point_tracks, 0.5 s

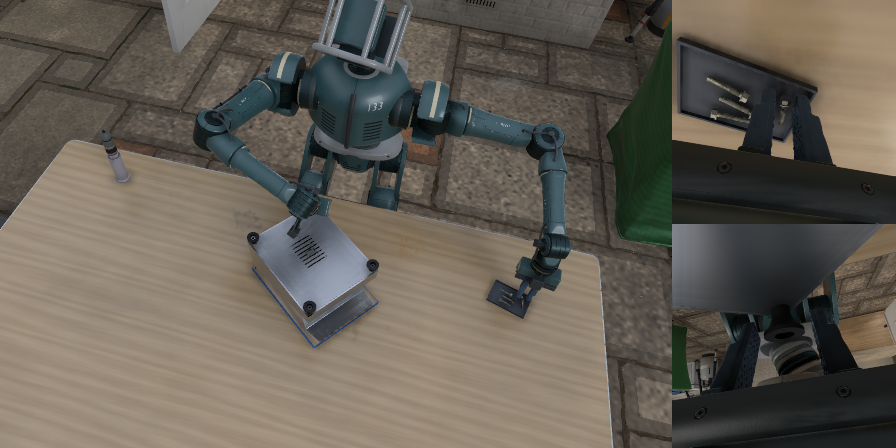R -62 -60 1476, 10 -5 99, -97 -23 8, 46. L 548 205 1503, -12 70 70, 92 34 -18, 16. Base. Camera 1332, 6 -58 -81
0: (307.0, 202.4, 1.357)
1: (324.5, 204.5, 1.473)
2: (302.2, 199.2, 1.478)
10: (540.6, 267.1, 1.419)
11: (530.1, 295.9, 1.500)
12: (517.7, 291.3, 1.506)
base: (0.000, 0.000, 0.000)

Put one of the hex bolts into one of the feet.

0: (307.0, 202.4, 1.356)
1: (324.5, 204.5, 1.473)
2: (302.2, 199.2, 1.478)
10: (539.5, 268.1, 1.425)
11: (526.5, 295.7, 1.508)
12: (519.6, 293.2, 1.511)
